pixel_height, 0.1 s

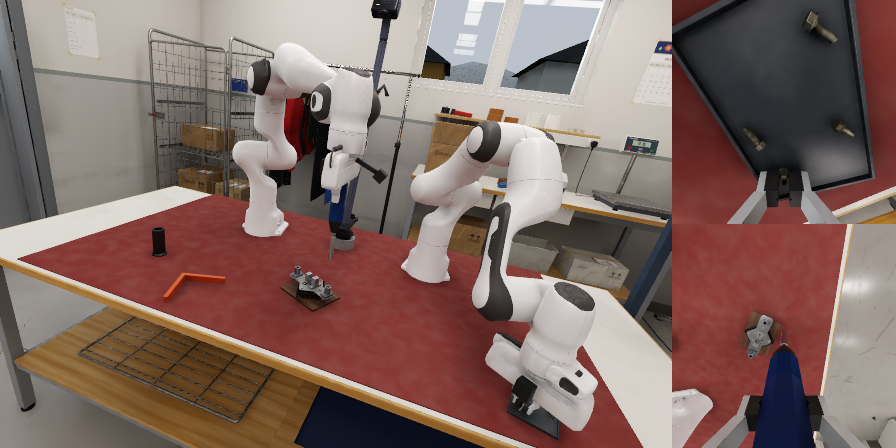R 37 213 781, 0 100 0, -31 0 -95, 34. L 489 557 530, 0 100 1, 56 1 -83, 8. Camera 576, 5 35 94, 99 -13 0

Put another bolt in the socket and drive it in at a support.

R338194364500500500490 L525403020500500500515
